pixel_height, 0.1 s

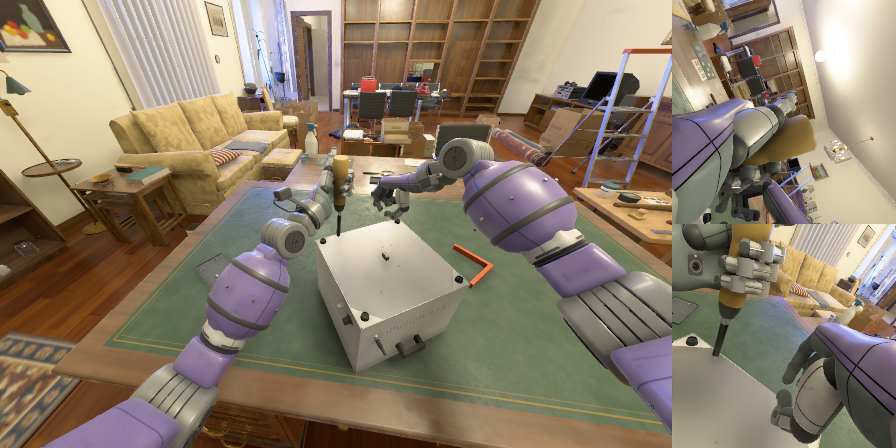R 119 321 468, -21 98 2, -56 -14 82, 2, tips 17 35 106, 18 59 108, 6 44 74, -10 40 66. L 59 203 461, 93 -32 21, 20 -7 -98, 0, tips 65 -96 79, 21 -32 81, 5 -27 64, -11 -28 57. Base. Head 8 37. Camera 569, 0 60 80, 100 0 0

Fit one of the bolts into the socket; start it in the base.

R382213248500500500499t500500501i499500500m500500500r500500500 L362172363500500500500t499500501i501499493m500498498r500499497 B500500500
